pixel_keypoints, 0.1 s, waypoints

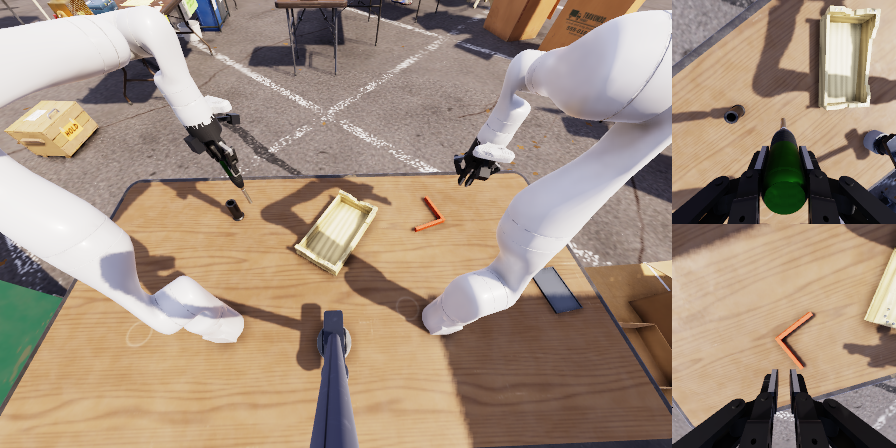R 407 -141 748, 0 54 84, -95 -25 16, 12. L -304 -164 680, 15 59 79, 81 38 -45, 33. Camera 1573, 0 -54 -84

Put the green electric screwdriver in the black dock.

R648385501634433500623430500 L359347504389408510379402502
